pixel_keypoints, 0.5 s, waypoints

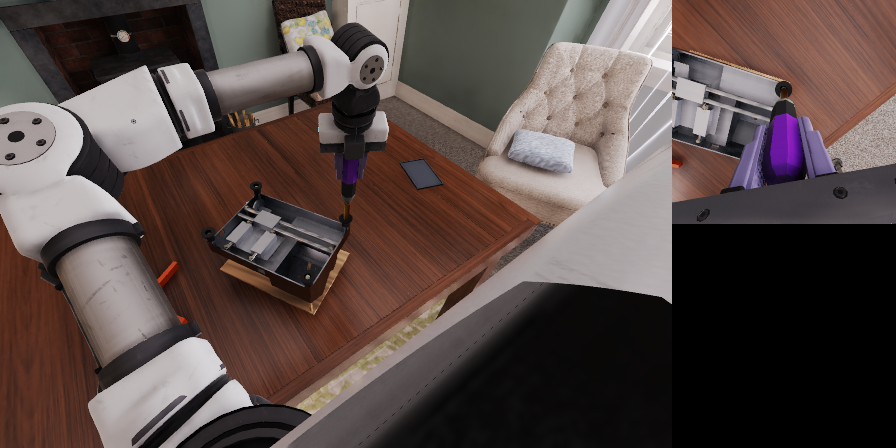R 26 -102 605, -1 54 84, 100 -5 5, 29. Base. Head -35 48. Camera 693, 0 -67 -74

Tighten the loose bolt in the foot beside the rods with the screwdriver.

R516347510503421509522421508 B500500500
